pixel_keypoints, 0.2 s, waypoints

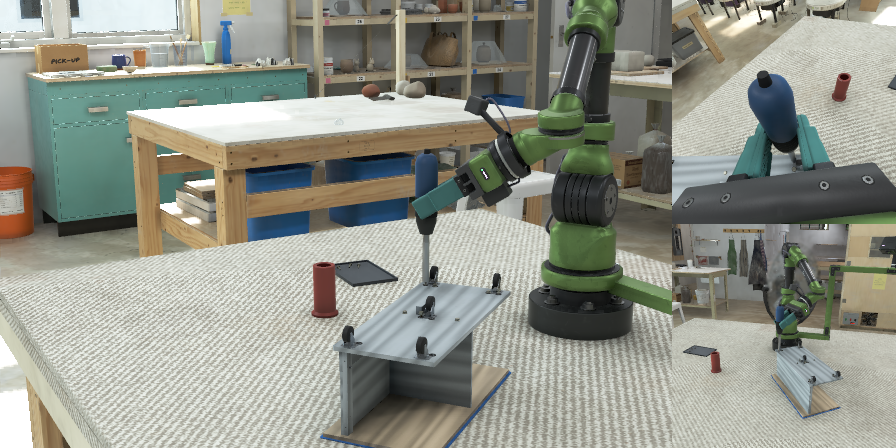R 132 -29 1386, -79 46 40, 33 -22 92, 32. Camera 540, -2 -97 -23

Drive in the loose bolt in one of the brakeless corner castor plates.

R661411501588474511591469490
